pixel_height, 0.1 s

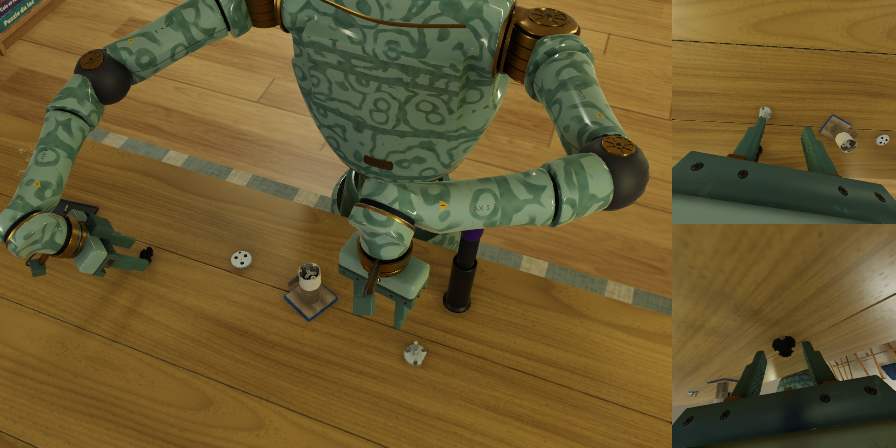R -369 955 745, 54 76 35, -56 1 83, 50. L 52 825 539, 0 100 1, -84 0 54, 50. Base. Camera 989, -1 76 65, 100 1 0

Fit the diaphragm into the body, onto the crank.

R135253028501499498500 L380308165
